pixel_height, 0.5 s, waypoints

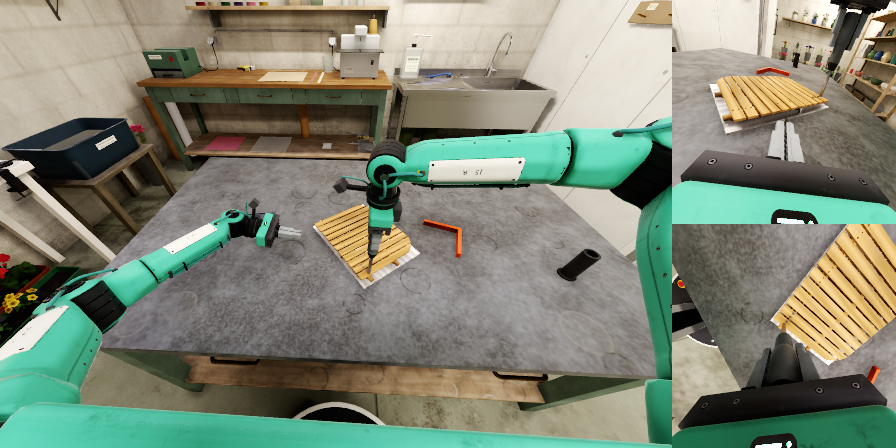R 98 416 381, 1 100 0, 12 0 99, 34. L -126 539 513, 98 19 -5, -5 0 -100, 2. Base. Camera 600, 0 69 72, 100 0 0

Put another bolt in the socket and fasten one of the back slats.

R373237186498500500490 L297234061500500500498
